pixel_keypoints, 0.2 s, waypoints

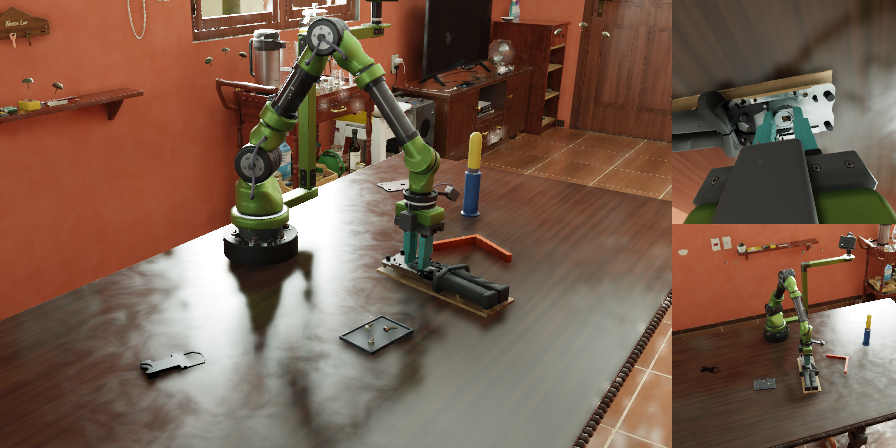R 172 76 1537, -1 93 36, -70 -26 66, 27. Camera 658, 1 -93 -36

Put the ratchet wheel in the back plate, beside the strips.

R582472500589558499570546501
